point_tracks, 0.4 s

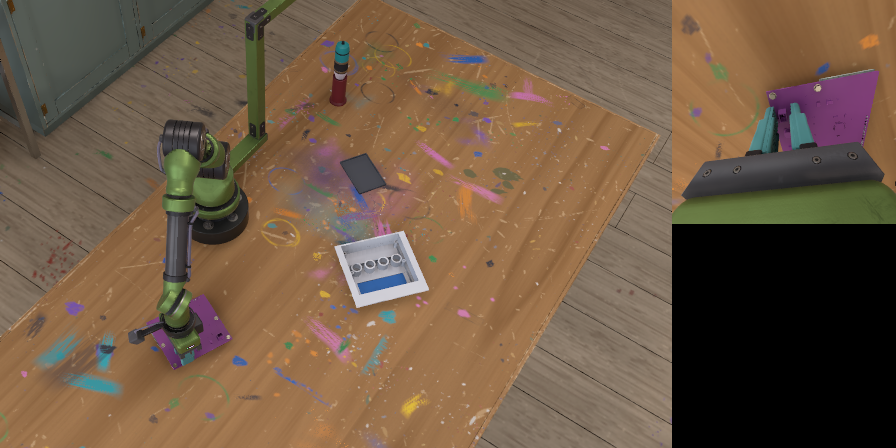R -326 278 1778, -6 59 81, -55 -70 47, 21. Camera 1657, 6 -58 -81
0: (178.0, 325.0, 1.681)
1: (187.5, 359.5, 1.768)
2: (178.8, 345.0, 1.787)

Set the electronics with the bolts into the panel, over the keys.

0: (178.0, 325.0, 1.681)
1: (185.4, 355.8, 1.773)
2: (181.0, 348.7, 1.782)
